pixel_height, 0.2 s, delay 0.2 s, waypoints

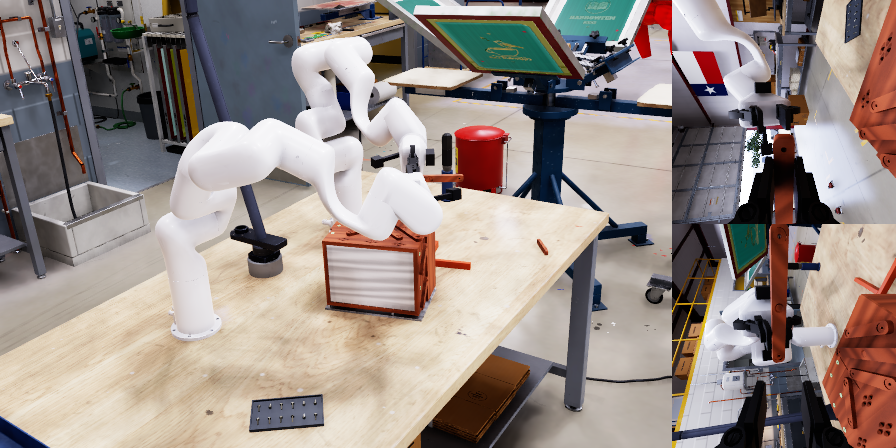R 127 571 1525, -3 16 99, 0 99 -16, 30. L 152 576 1644, -10 11 -99, 1 99 11, 16. Camera 907, -3 39 92, 100 7 0

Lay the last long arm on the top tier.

R410186348517524499500 L396174351487511502484
